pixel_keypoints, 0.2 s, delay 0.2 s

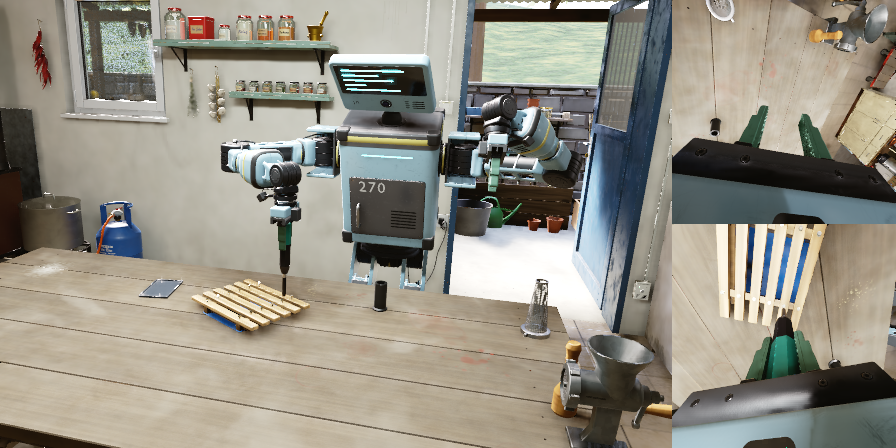R -151 60 1545, -3 96 26, 30 -24 92, 29. L 415 -103 1380, -13 98 -16, -21 -18 -96, 44. Base. Camera 691, 3 -96 -26

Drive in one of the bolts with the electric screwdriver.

R448474504446534512449531495 L658376500 B500500500
